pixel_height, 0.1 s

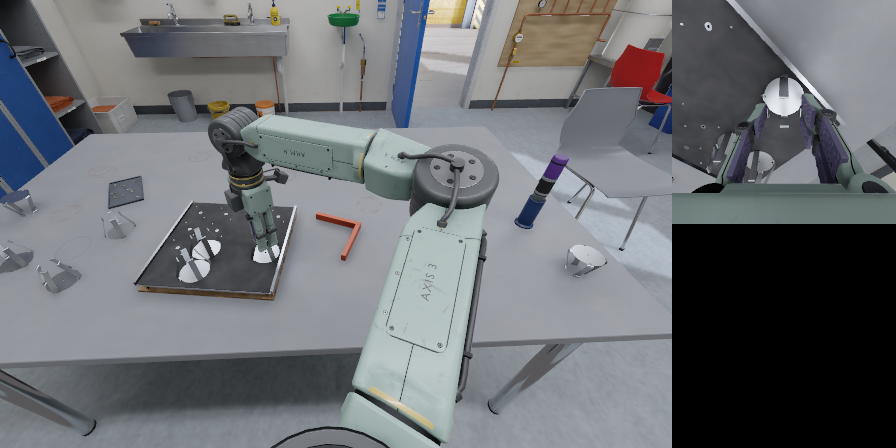R -171 467 481, 0 100 0, 64 0 -77, 43. Base. Camera 557, 0 67 74, 100 0 0

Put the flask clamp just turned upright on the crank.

R260234089499501500513
